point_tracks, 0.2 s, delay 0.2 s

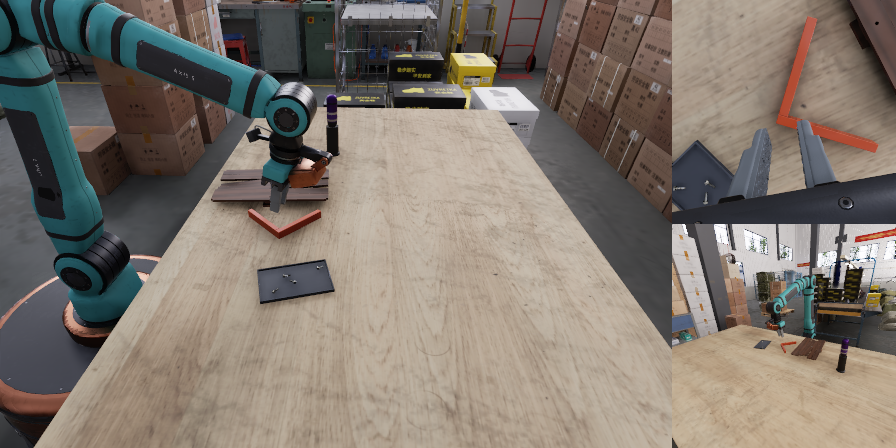R -129 -48 895, -21 74 63, 31 -57 76, 25. Base. Camera 572, -1 -82 -58
0: (284.2, 155.8, 0.819)
1: (273.1, 206.7, 0.878)
2: (281.5, 196.2, 0.912)
base: (0.000, 0.000, 0.000)

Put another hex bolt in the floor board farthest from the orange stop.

0: (316.0, 202.7, 0.729)
1: (280.6, 239.8, 0.796)
2: (292.7, 227.8, 0.828)
